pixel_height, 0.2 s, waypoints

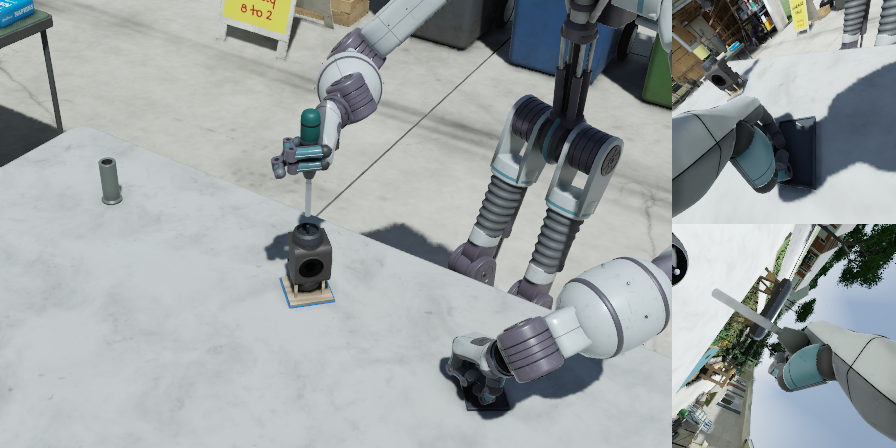R -81 772 1227, -91 2 -42, 42 -3 -91, 0, tips 48 75 129, 29 48 84, 8 47 83. L 308 1111 1001, 0 100 0, 52 0 -85, 0, tips 24 -46 133, 28 -70 134, 9 -54 92. Base. Camera 1112, 3 60 80, 100 -5 0

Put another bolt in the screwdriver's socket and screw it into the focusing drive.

R267157341501499499500t499502499i501508489m500507489 L471390000500500500501t500495500i500505501m500500500 B500500500
